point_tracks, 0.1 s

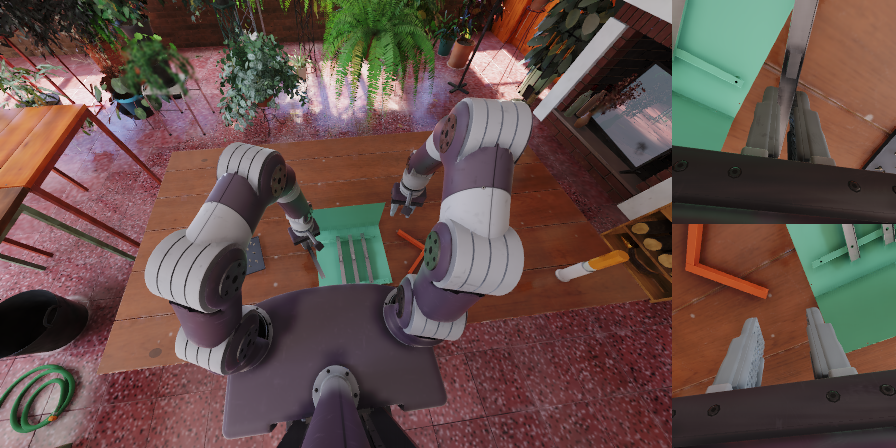R 221 -41 770, 0 50 86, -99 -12 7, 40. L -106 73 829, -1 50 87, -89 39 -23, 14. Base. Camera 1590, 0 -50 -87
0: (409.3, 188.9, 0.666)
1: (408.2, 212.0, 0.768)
2: (390.4, 210.0, 0.772)
10: (302.4, 227.1, 0.725)
11: (302.1, 244.6, 0.825)
12: (310.5, 240.9, 0.833)
base: (0.000, 0.000, 0.000)

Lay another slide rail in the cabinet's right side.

0: (409.3, 188.9, 0.666)
1: (408.3, 212.1, 0.768)
2: (390.5, 210.0, 0.772)
10: (313.7, 228.7, 0.724)
11: (312.5, 244.9, 0.827)
12: (320.4, 243.5, 0.829)
